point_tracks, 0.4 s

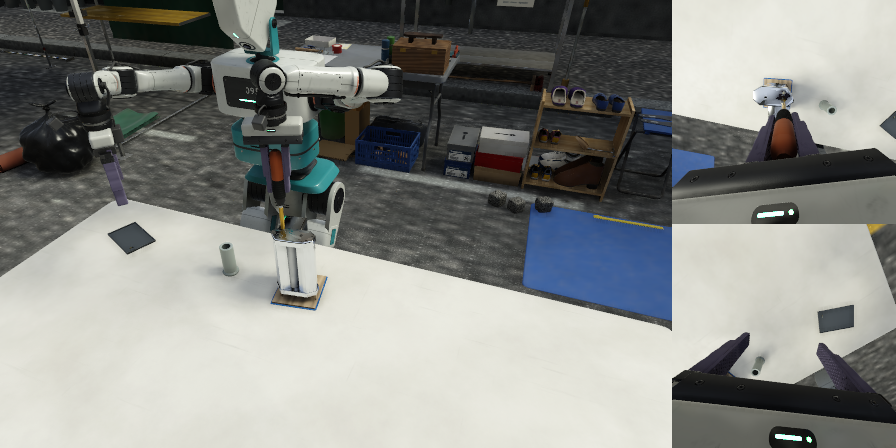R -551 -93 1167, 2 82 58, -43 -51 74, 126. L -136 -90 1090, 2 82 58, -100 1 2, 29. Base. Camera 887, -2 -82 -58
0: (103.8, 143.3, 1.098)
1: (120.9, 200.2, 1.113)
2: (116.6, 174.1, 1.221)
10: (273.1, 138.4, 1.021)
11: (267.4, 185.2, 1.090)
12: (288.2, 184.9, 1.089)
base: (0.000, 0.000, 0.000)

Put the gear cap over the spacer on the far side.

0: (103.7, 143.7, 1.097)
1: (120.9, 200.5, 1.113)
2: (116.6, 174.3, 1.221)
10: (273.5, 141.4, 1.025)
11: (270.2, 187.8, 1.094)
12: (286.7, 187.6, 1.093)
